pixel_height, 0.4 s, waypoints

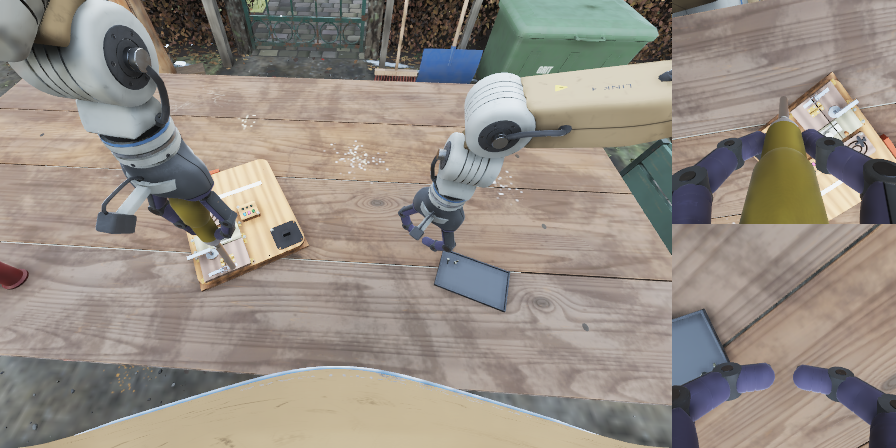R 173 518 297, -5 100 4, -72 -6 69, 12, tips 0 -15 130, 0 14 131. L -185 340 210, -2 100 -2, -98 -2 19, 22, tips 0 19 145, 0 -19 146. Base. Head 0 57. Camera 593, 0 84 54, 100 0 0

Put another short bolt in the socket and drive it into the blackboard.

R418237076500500500501t500499501i500500500 L204228254500500500485t500470484i500542474 B488429462
